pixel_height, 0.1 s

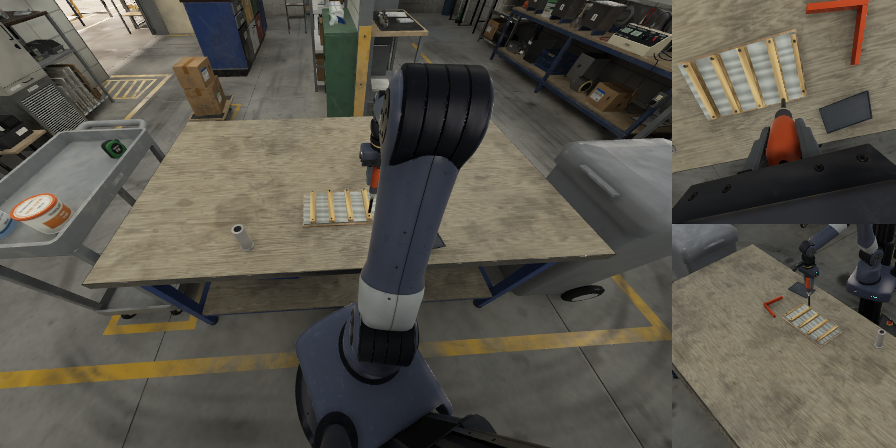R 126 481 540, 0 100 -3, 99 1 12, 34. Base. Camera 688, 0 80 60, 100 0 0

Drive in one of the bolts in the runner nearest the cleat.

R375179207500500500490 B500500500
